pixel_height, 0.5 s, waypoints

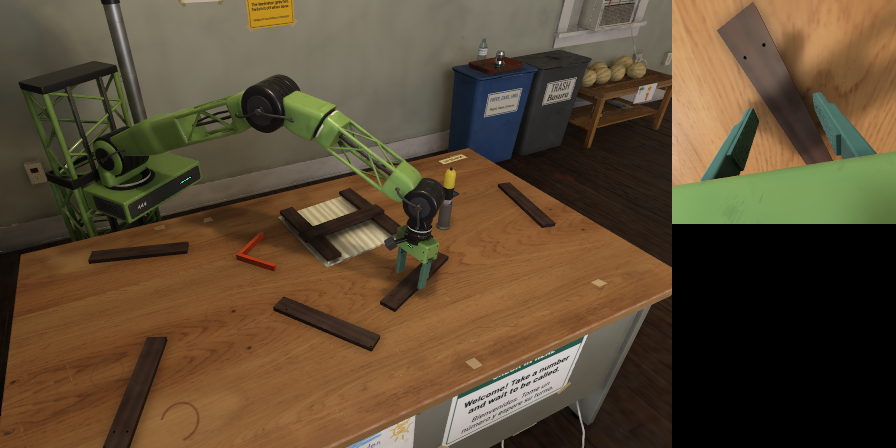R 198 841 985, -6 100 -4, -59 0 81, 73. Base. Camera 876, 0 56 83, 100 1 0

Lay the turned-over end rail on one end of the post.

R411281013505473494501 B500500500
